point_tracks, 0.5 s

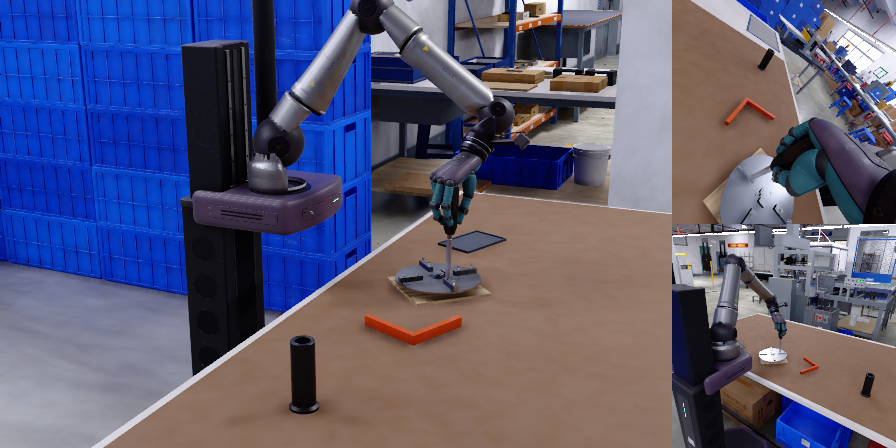R 239 -10 1814, -6 97 23, -79 9 -60, 19, tips 15 31 123, 23 63 124, 6 67 124, -10 43 56, -22 42 50. Base. Camera 682, -1 -96 -29
0: (457.5, 159.8, 1.787)
1: (459.0, 217.0, 1.826)
2: (445.2, 218.8, 1.803)
3: (0.015, 0.031, 0.123)
4: (0.023, 0.063, 0.124)
5: (0.006, 0.067, 0.124)
6: (-0.010, 0.043, 0.056)
7: (-0.022, 0.042, 0.050)
base: (0.000, 0.000, 0.000)

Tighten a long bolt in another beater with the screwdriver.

0: (457.5, 161.6, 1.788)
1: (456.3, 219.1, 1.823)
2: (447.9, 220.2, 1.808)
3: (0.017, 0.057, 0.112)
4: (0.022, 0.053, 0.120)
5: (0.006, 0.051, 0.117)
6: (-0.010, 0.042, 0.056)
7: (-0.021, 0.042, 0.050)
